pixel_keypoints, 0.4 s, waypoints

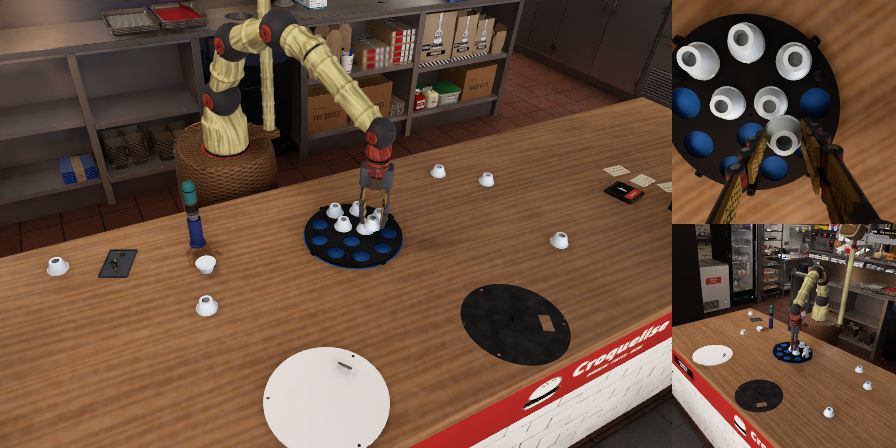R 108 -18 1510, -3 79 61, 99 9 -7, 44. Base. Camera 988, 3 -79 -61

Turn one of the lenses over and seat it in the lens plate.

R519447494509496493523497496
